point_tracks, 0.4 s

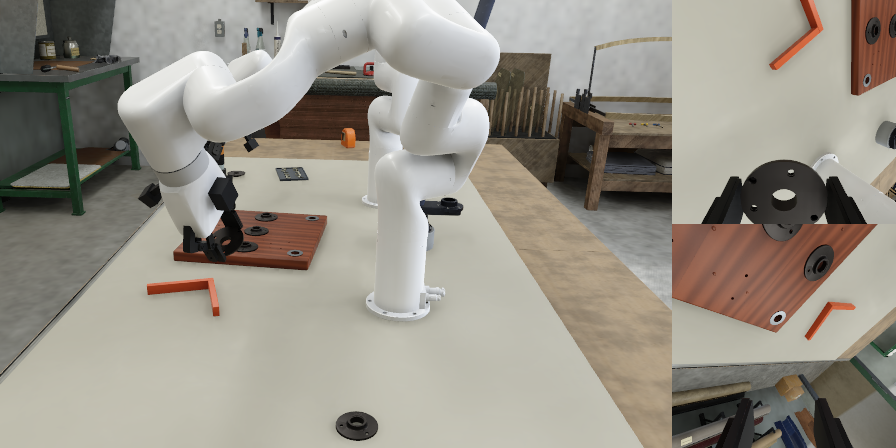R -305 -171 1489, -22 87 -45, 60 -25 -76, 44. L -181 17 971, 22 64 73, 30 -76 58, 59. Camera 565, 2 -94 -34
0: (224.0, 113.9, 1.543)
1: (203.5, 157.1, 1.514)
2: (215.2, 148.2, 1.465)
10: (191.1, 181.5, 0.883)
11: (230.7, 215.1, 0.994)
12: (210.5, 253.6, 0.948)

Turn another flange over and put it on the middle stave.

0: (225.9, 111.7, 1.568)
1: (202.9, 146.8, 1.505)
2: (218.9, 134.9, 1.467)
10: (186.9, 162.2, 0.947)
11: (223.6, 183.2, 1.064)
12: (214.4, 218.6, 1.033)
